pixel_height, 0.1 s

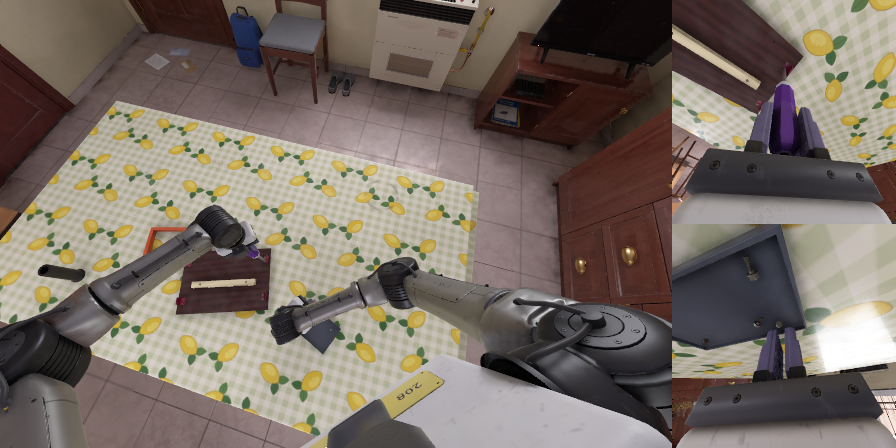R -80 849 33, 31 90 31, -69 -1 72, 7. L -260 673 190, 0 100 1, 87 -1 49, 29. Base. Camera 876, 0 93 36, 100 0 0

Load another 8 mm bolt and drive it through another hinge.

R311306026500500500501 L245247200500500501471 B500500500
